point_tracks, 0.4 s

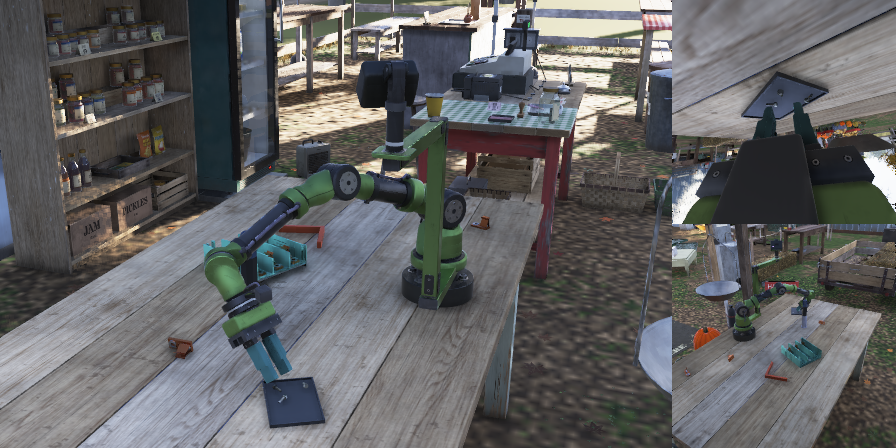R -108 269 1439, 48 87 -9, 61 -26 75, 28. Camera 771, 1 -94 -33
0: (245.0, 312.0, 1.450)
1: (267.2, 375.1, 1.421)
2: (284.5, 364.7, 1.457)

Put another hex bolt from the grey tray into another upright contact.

0: (244.8, 318.9, 1.455)
1: (268.6, 380.8, 1.430)
2: (282.0, 372.8, 1.457)
